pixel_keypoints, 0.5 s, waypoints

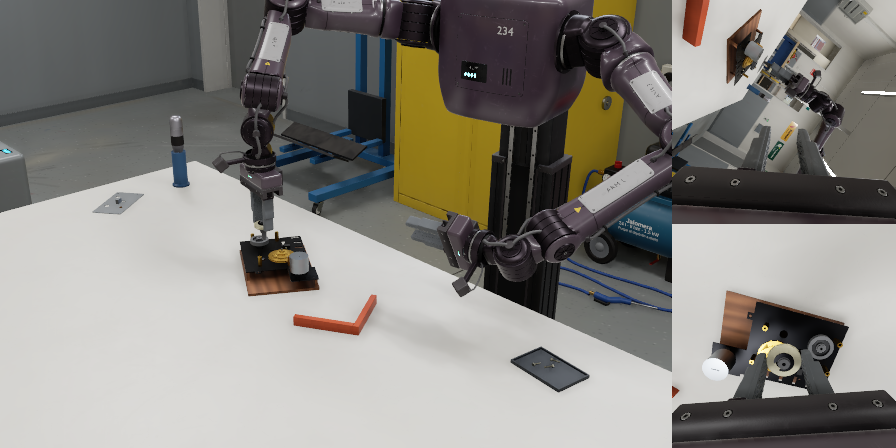R -157 -6 1830, 2 92 40, -51 -33 79, 39. L 152 10 1620, -79 -24 57, -32 -63 -71, 31. Base. Camera 842, -1 -92 -40

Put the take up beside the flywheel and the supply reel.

R421422505429506507419495502 L633530500575494500582518500 B500500500
